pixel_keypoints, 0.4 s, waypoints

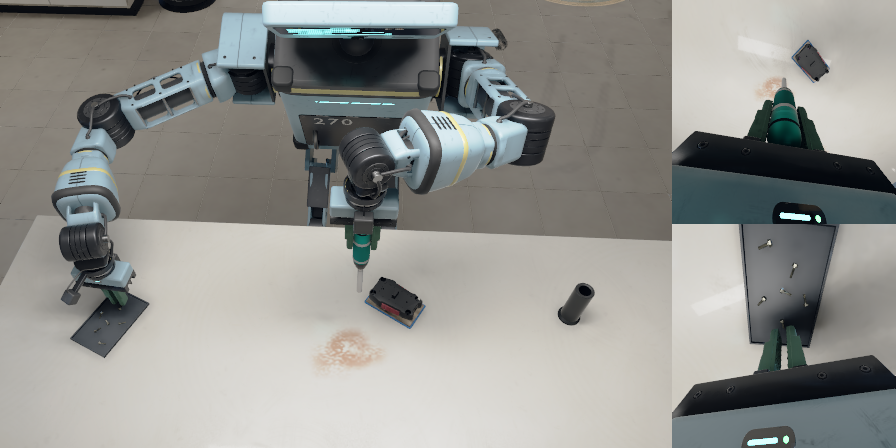R -483 165 1212, 1 63 78, -99 -12 11, 9. L 47 32 985, 0 63 78, 100 4 -4, 32. Base. Camera 1073, 0 -63 -78

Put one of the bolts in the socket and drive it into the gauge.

R267568507293615506277611507 L527457499530524500519524499 B500500500
